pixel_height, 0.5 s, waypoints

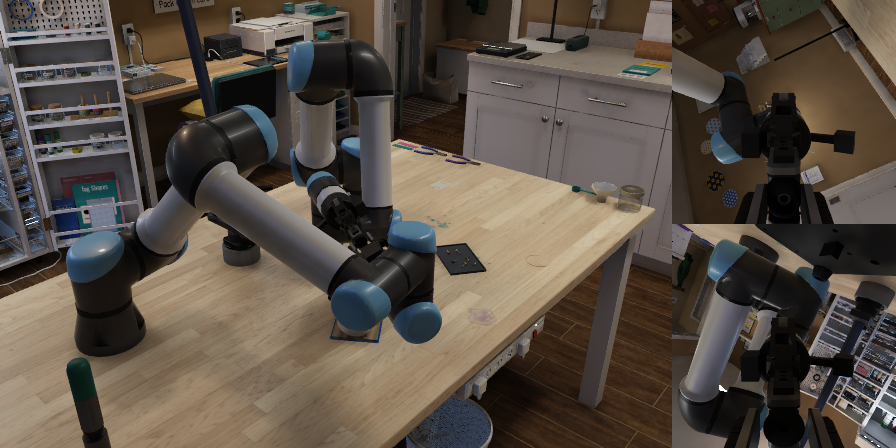R 44 619 1140, -29 0 96, -87 42 -26, 33. L 31 619 1183, 28 0 -96, 41 91 12, 22. Camera 855, -1 45 89, 100 2 0

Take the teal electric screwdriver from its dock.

R364247235500500500507 L355233235500500500478
